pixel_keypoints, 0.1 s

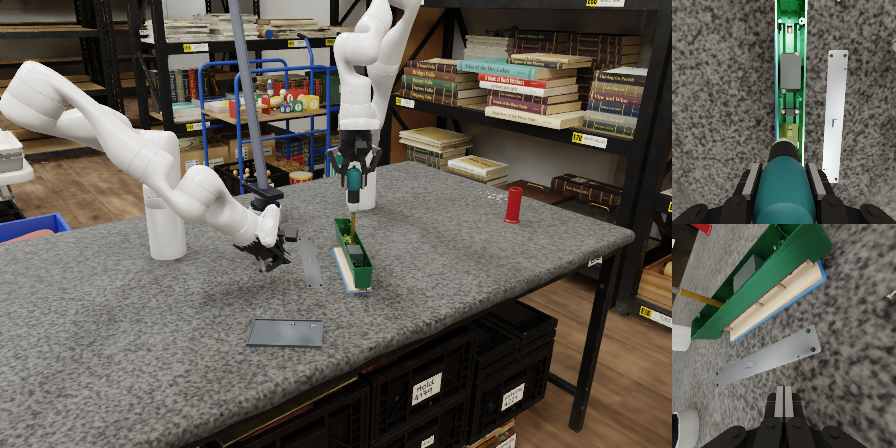R -121 75 1269, 45 43 79, -8 89 -44, 0. L 44 -110 1373, -1 93 37, -99 4 -13, 37. Camera 628, 1 -93 -37

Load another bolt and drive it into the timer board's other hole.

R419518490450545489447561488 L518360500508432500526431499
